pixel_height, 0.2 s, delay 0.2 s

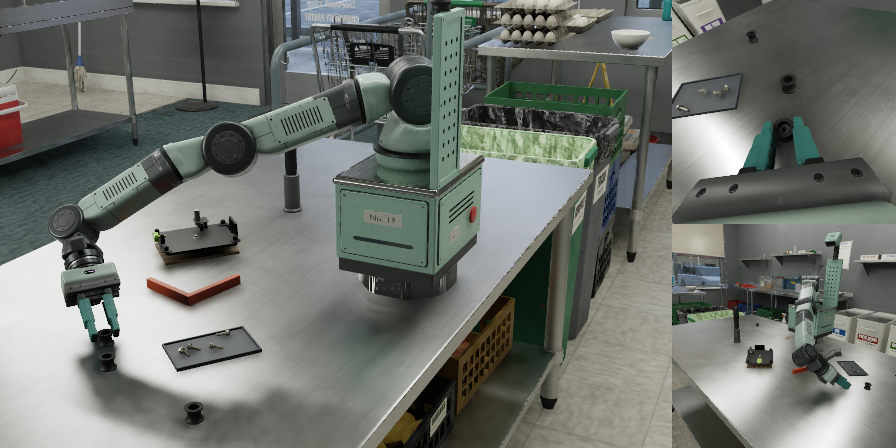R -415 691 1345, 37 58 -73, -89 0 -45, 27. Camera 713, -1 35 94, 100 2 0

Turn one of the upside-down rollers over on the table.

R103328026506500503495
